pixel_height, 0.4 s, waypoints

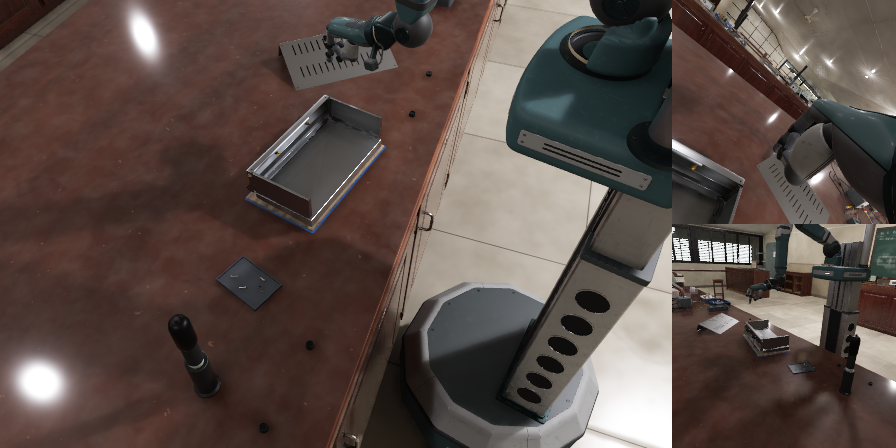R -17 720 1066, -33 90 27, -71 -43 56, 0, tips 21 44 80, 18 47 124, 6 43 74. Base. Camera 944, -1 78 63, 100 1 0

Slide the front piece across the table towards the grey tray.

R331087143500500500500t500500500i500500500m500500500 B500500500
